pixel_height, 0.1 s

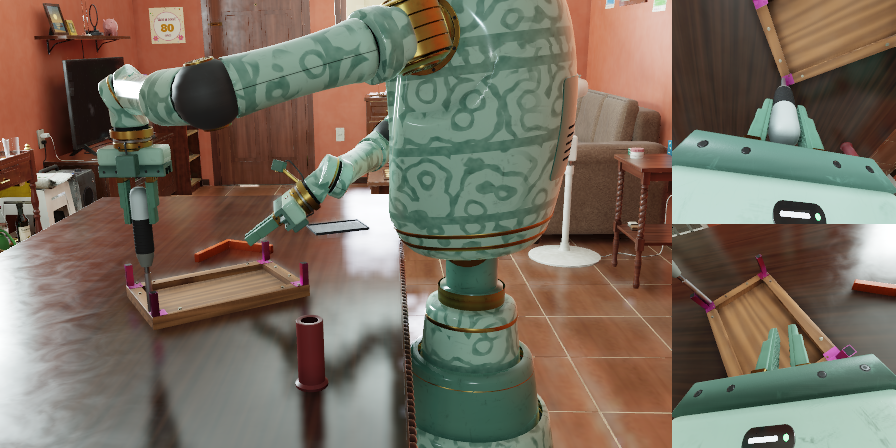R -182 383 1359, -82 57 -8, -9 0 100, 14. L -342 280 1146, 0 100 2, 100 0 -7, 32. Base. Camera 483, -1 26 97, 100 3 0

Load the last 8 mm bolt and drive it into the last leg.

R251237100 L141219196500500500491 B500500500
